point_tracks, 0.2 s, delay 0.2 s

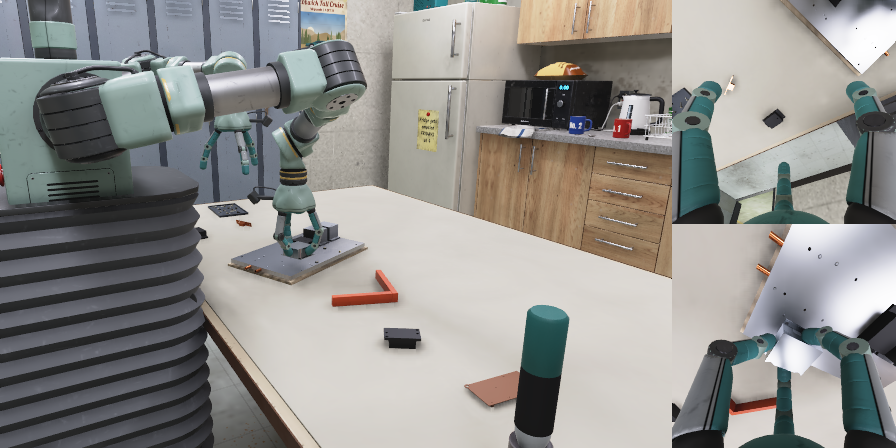R -93 55 1132, -1 96 28, 58 -22 78, 38, tips 0 -19 145, 27 16 146, -26 15 146. L -267 -156 1327, -1 96 27, 50 24 -83, 142, tips 0 82 147, 71 -41 147, -71 -41 147. Base. Camera 421, 1 -96 -27
0: (292.8, 195.1, 1.099)
1: (285.3, 250.7, 1.109)
2: (301.9, 244.1, 1.154)
3: (0.000, -0.019, 0.145)
4: (0.027, 0.016, 0.146)
5: (-0.026, 0.015, 0.146)
10: (231.5, 117.5, 1.294)
11: (244.4, 168.5, 1.259)
12: (223.9, 159.8, 1.394)
13: (0.000, 0.082, 0.147)
14: (0.071, -0.041, 0.147)
15: (-0.071, -0.041, 0.147)
base: (0.000, 0.000, 0.000)

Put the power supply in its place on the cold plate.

0: (292.5, 200.0, 1.100)
1: (287.2, 254.5, 1.117)
2: (299.6, 249.3, 1.150)
3: (0.000, -0.006, 0.139)
4: (0.001, 0.006, 0.134)
5: (0.000, 0.005, 0.134)
10: (231.5, 117.5, 1.294)
11: (244.3, 168.6, 1.259)
12: (223.8, 159.7, 1.394)
